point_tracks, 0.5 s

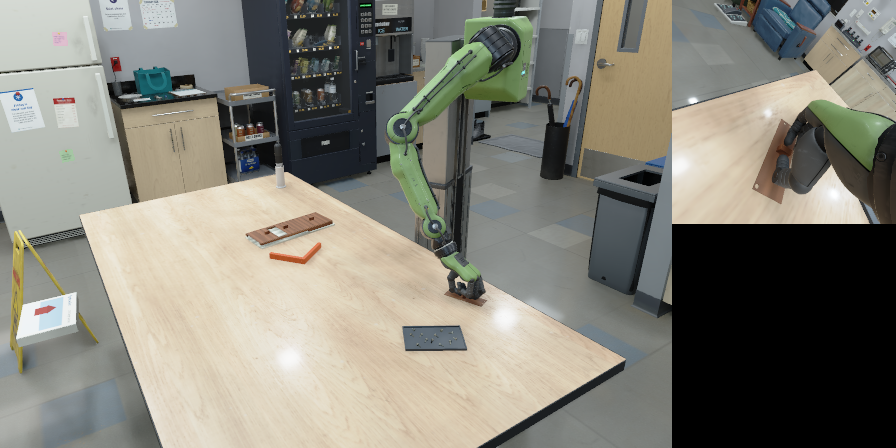R 363 210 1442, 1 94 35, 77 22 -60, 8, tips 17 31 107, 18 64 108, 6 43 74, -10 40 66. Base. Camera 778, -4 -92 -40
0: (467.0, 258.6, 1.400)
1: (459.1, 295.9, 1.450)
2: (468.1, 298.9, 1.434)
3: (0.017, 0.031, 0.107)
4: (0.018, 0.064, 0.108)
5: (0.006, 0.043, 0.074)
6: (-0.010, 0.040, 0.066)
base: (0.000, 0.000, 0.000)

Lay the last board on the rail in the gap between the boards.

0: (467.3, 259.3, 1.400)
1: (460.4, 296.9, 1.449)
2: (467.2, 299.1, 1.436)
3: (0.018, 0.036, 0.105)
4: (0.019, 0.058, 0.106)
5: (0.006, 0.043, 0.072)
6: (-0.010, 0.040, 0.064)
